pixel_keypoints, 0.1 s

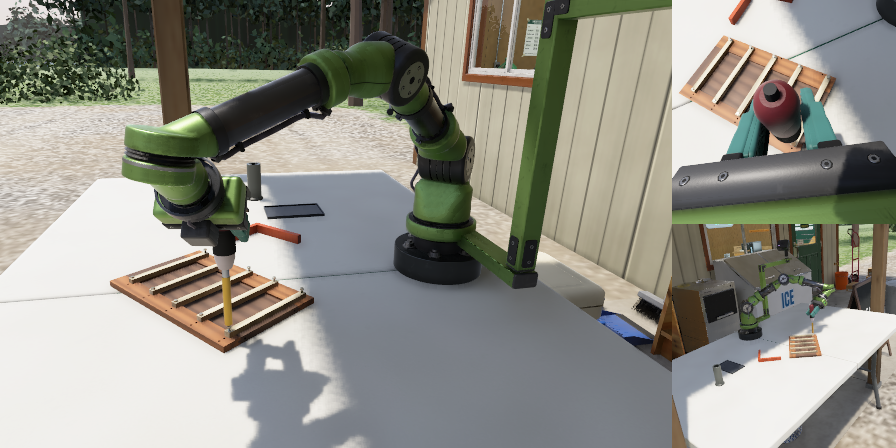R -146 7 629, 5 32 95, 100 1 -6, 35. Camera 382, 2 -94 -33

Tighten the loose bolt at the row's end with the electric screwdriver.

R361460499374508499407509500
